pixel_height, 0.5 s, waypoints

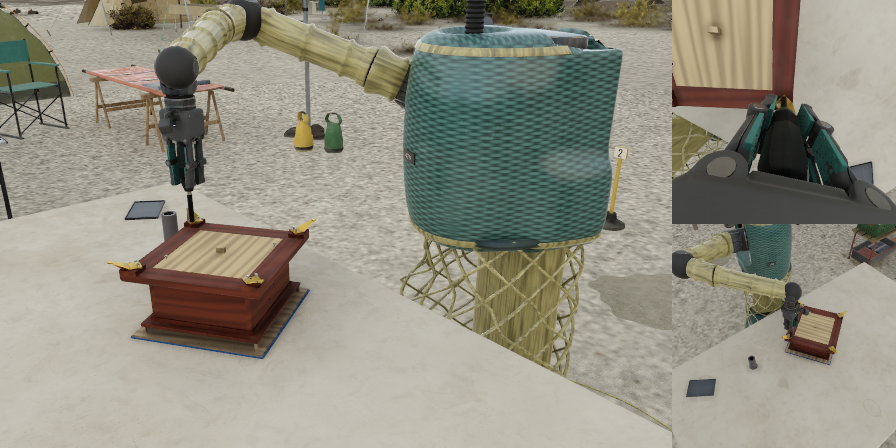R -328 402 1293, 0 100 -1, -87 0 50, 30. Base. Camera 661, 0 37 93, 100 1 0

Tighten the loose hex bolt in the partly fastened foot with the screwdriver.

R187177254500500500470 B500500500
